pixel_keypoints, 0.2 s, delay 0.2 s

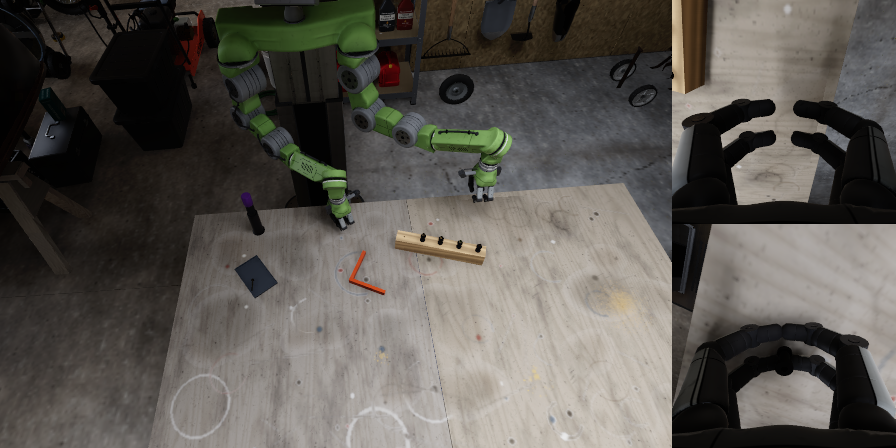R 23 -6 1573, 11 56 82, 54 66 -52, 0, tips 18 -8 131, 18 5 131, -18 12 131, -18 -12 131. L 504 -103 1451, 7 58 81, -5 -81 58, 16, tips 18 16 131, 18 -16 131, -18 -16 131, -18 16 131. Base. Camera 1286, -7 -58 -81

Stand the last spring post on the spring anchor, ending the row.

R491480493503492495506497495t500502500i500497498m500498499r500502499 L647421500638452498641459502t500500500i500500500m500500500r500500500 B500500500
